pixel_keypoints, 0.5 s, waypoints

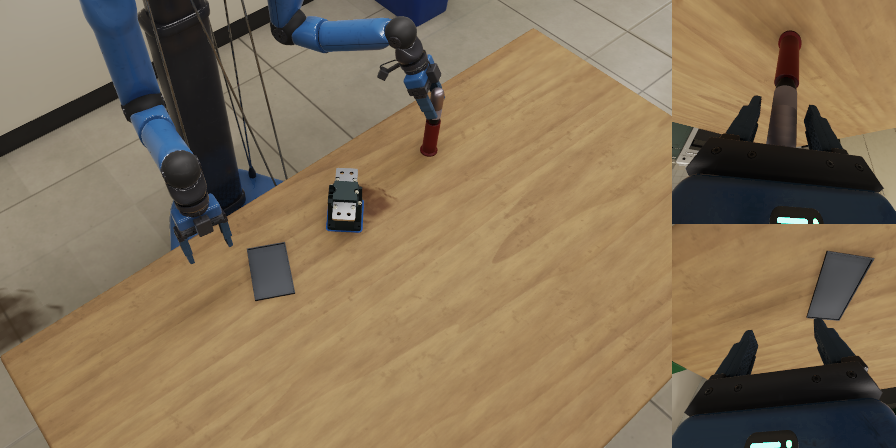R -279 52 1444, 11 72 69, 87 -40 28, 80. L 252 -304 1678, 45 64 62, 35 -77 53, 62. Base. Camera 1359, -1 -58 -81

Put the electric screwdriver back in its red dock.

R359474500 L572240479594281480584313480 B500500500
